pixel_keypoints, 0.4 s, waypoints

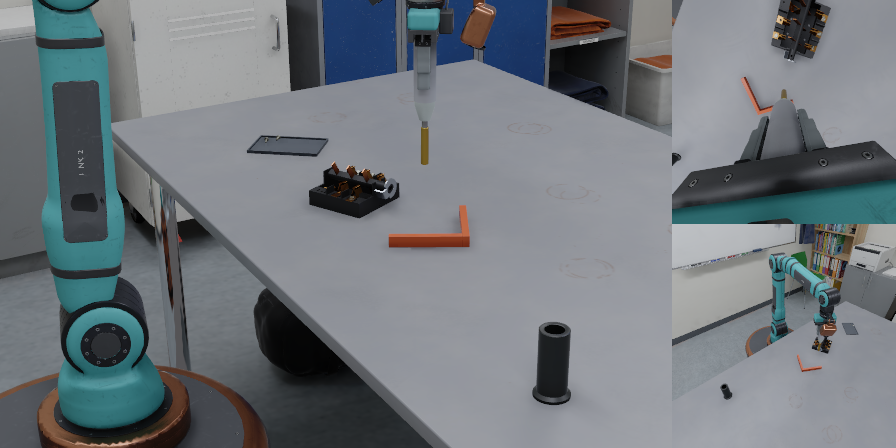R 146 -240 1836, 3 92 40, 16 -40 90, 38. Base. Camera 764, -3 -92 -40

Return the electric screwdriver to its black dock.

R605185443595305449613293440
